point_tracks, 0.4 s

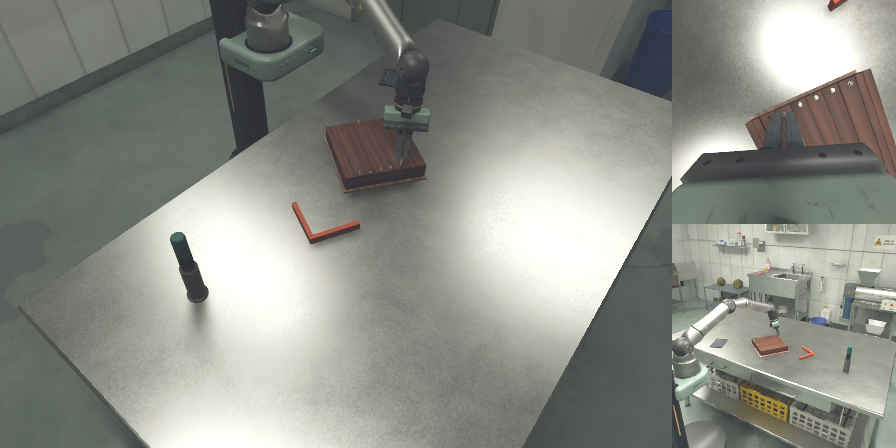R 172 -181 1292, -4 85 53, -100 -8 4, 6. Base. Camera 933, 0 -66 -75
0: (406.6, 108.6, 1.229)
1: (406.2, 153.8, 1.292)
2: (396.0, 153.0, 1.293)
base: (0.000, 0.000, 0.000)

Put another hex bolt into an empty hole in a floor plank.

0: (406.7, 110.8, 1.235)
1: (406.4, 155.6, 1.297)
2: (396.0, 154.9, 1.299)
